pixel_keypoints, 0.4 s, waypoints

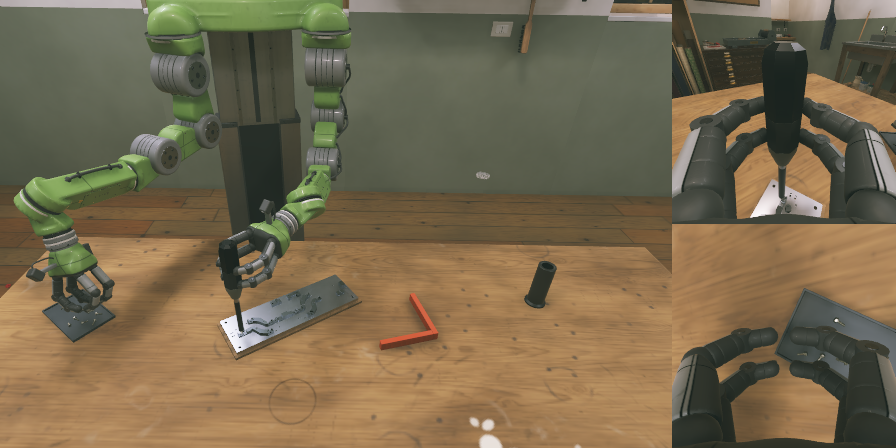R -541 186 925, 21 93 30, -95 12 30, 10, tips 18 -13 131, 18 13 131, -18 13 130, -18 -13 131. L -201 93 810, -52 56 -65, -85 -29 44, 27, tips 18 21 146, 18 -22 146, -18 -22 146, -18 21 146. Base. Camera 717, 1 -84 -55

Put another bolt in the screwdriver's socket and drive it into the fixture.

R229568482245641494237632503t500499500i500500500m500501500r500499500 L435517500389566496402574504t500471486i499544474m499543475r499458476 B500500500
